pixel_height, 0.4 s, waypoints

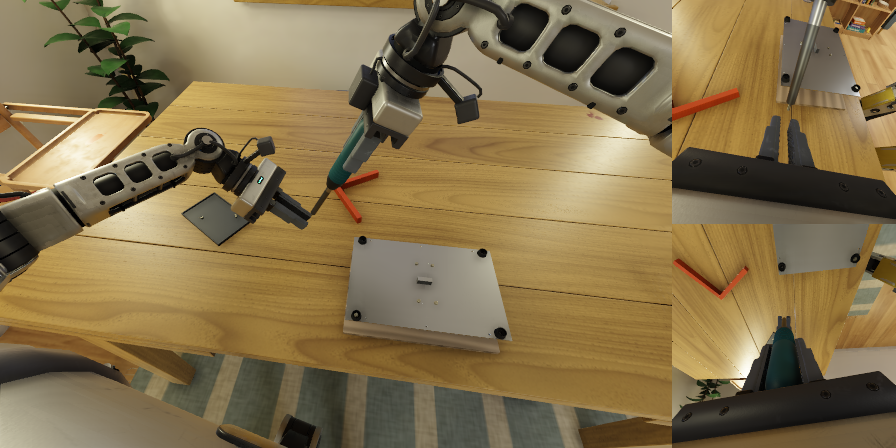R 24 255 346, -40 91 11, -2 10 -99, 31. L -65 424 369, 76 62 -19, -24 1 -97, 12. Base. Head 18 50. Camera 526, 0 77 64, 100 0 0

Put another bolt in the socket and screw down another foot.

R361152272504479484490 L278212102502500510500 B500500500 E500500
